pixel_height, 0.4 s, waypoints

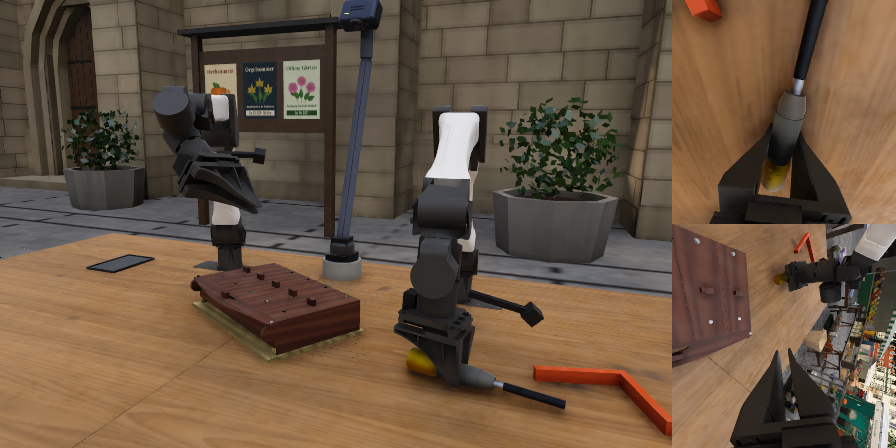R -138 126 807, 60 61 -52, 52 -79 -33, 12. L 185 355 660, -4 100 2, -53 0 -85, 29. Camera 368, 0 19 98, 100 -1 0

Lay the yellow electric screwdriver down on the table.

L457375012500500500515
